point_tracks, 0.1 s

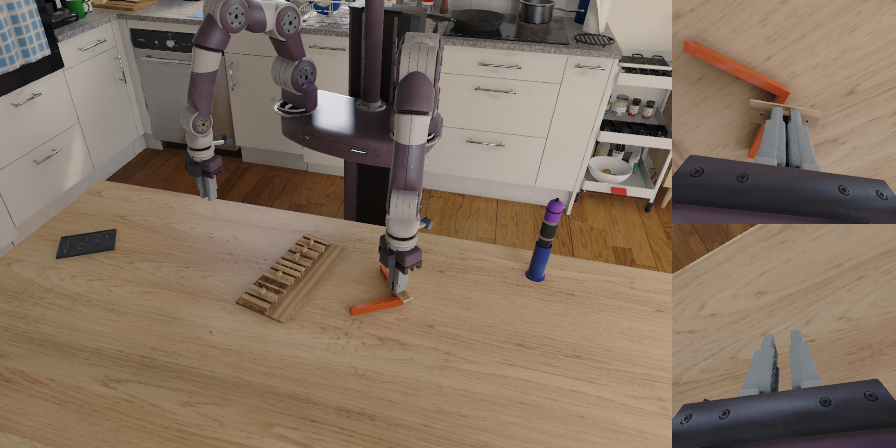R -360 -84 1452, 0 82 58, 87 29 -40, 18. L 142 140 1188, 1 81 58, 54 48 -69, 7. Base. Camera 876, 0 -81 -58
0: (201.3, 155.2, 1.382)
1: (202.4, 191.3, 1.459)
2: (212.7, 194.9, 1.444)
10: (399.9, 242.4, 1.118)
11: (400.3, 286.9, 1.179)
12: (393.1, 280.3, 1.197)
base: (0.000, 0.000, 0.000)

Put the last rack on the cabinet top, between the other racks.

0: (201.3, 155.1, 1.382)
1: (202.5, 191.3, 1.459)
2: (212.7, 194.9, 1.444)
10: (374.1, 239.2, 1.126)
11: (374.9, 282.6, 1.189)
12: (369.2, 278.0, 1.202)
